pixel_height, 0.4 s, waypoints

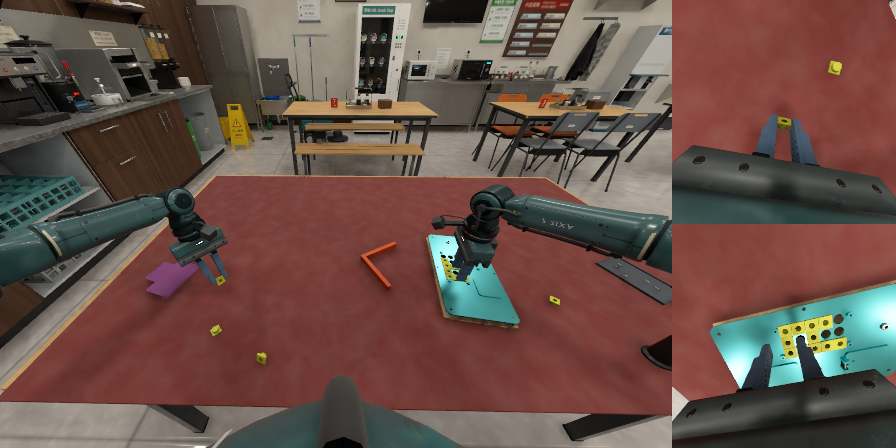R 322 454 387, 2 100 0, 16 0 99, 34. L -309 467 379, 26 93 -24, -68 1 -73, 19. Base. Camera 514, 0 61 79, 100 0 0

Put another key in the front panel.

R423262139503493528500 L253269114487467470495 B500500500
